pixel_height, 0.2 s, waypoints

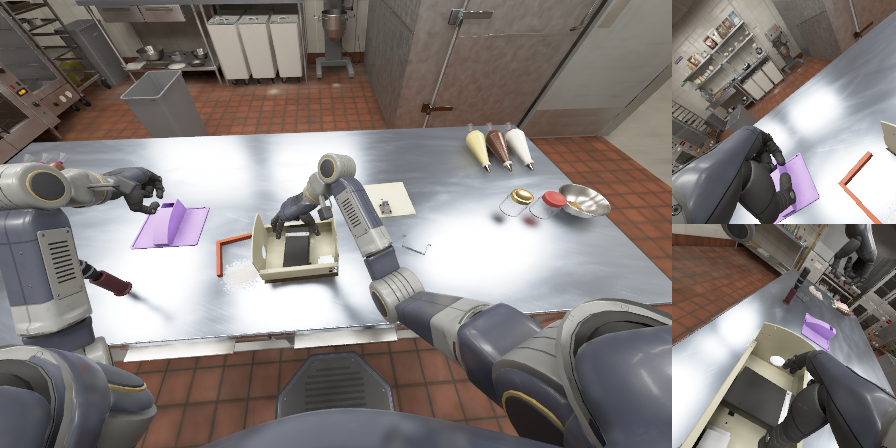R -109 537 364, 1 100 -7, -100 0 -3, 96, tips 15 -9 124, 23 103 125, 6 104 126, -10 40 66, -21 39 60. L -430 410 366, -1 99 14, 7 14 -99, 3, tips 18 -34 106, 18 -60 108, 6 -44 74, -10 -40 66, -21 -39 60. Base. Camera 672, 0 80 59, 100 0 0

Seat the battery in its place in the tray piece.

R296234125500490501500t500500500i500500501m500500500r500500499l500500501 L159202263500500500499t500499500i500501500m500500499r500499499l500500500 B500500500
